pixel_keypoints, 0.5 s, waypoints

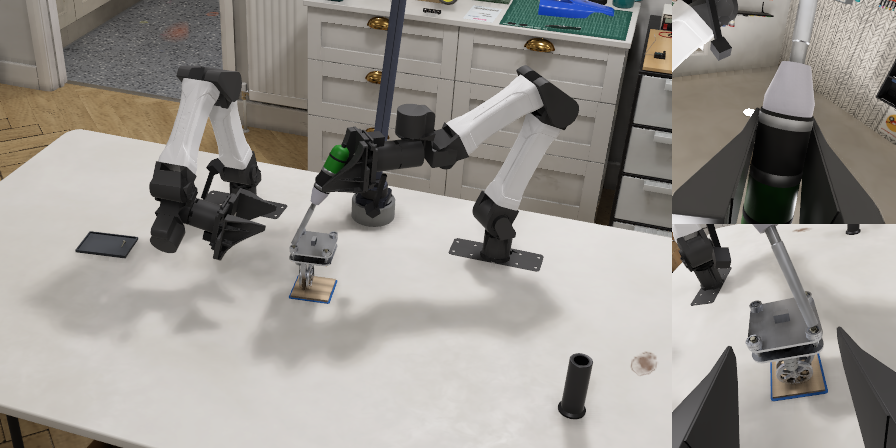R -140 -15 1880, 95 32 -6, -22 51 -83, 75. L -22 -77 1821, -94 13 -32, 35 50 -80, 36. Camera 1150, 2 -85 -53

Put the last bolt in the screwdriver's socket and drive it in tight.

R372458500435470500422506500 L547424499493440500486423496
